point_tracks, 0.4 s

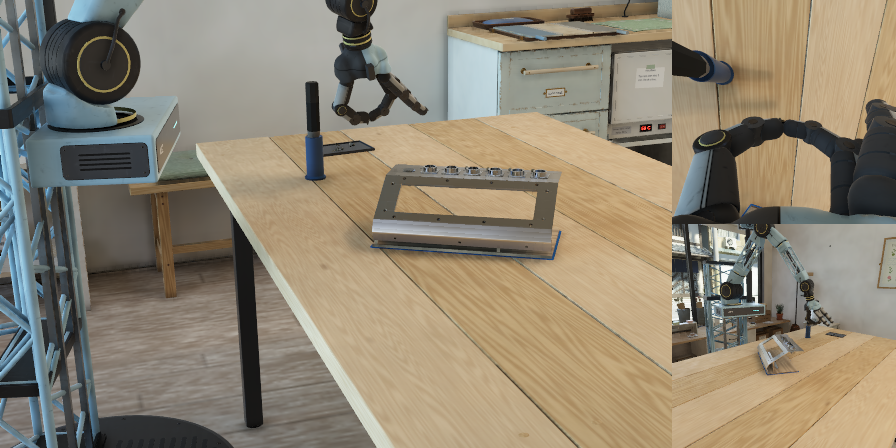R 73 -227 2147, 15 82 55, 93 -30 19, 0, tips 0 -13 157, 30 111 168, 0 8 160, -30 112 168. Camera 579, -3 -95 -31
0: (361.0, 68.2, 2.082)
1: (364.5, 119.8, 2.146)
2: (373.0, 117.2, 2.149)
3: (0.000, -0.013, 0.157)
4: (0.030, 0.111, 0.168)
5: (0.000, 0.008, 0.160)
6: (-0.030, 0.112, 0.168)

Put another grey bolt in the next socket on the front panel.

0: (359.3, 67.9, 2.062)
1: (369.4, 120.6, 2.119)
2: (378.5, 118.6, 2.114)
3: (0.000, -0.011, 0.157)
5: (0.000, 0.007, 0.159)
6: (-0.030, 0.117, 0.163)
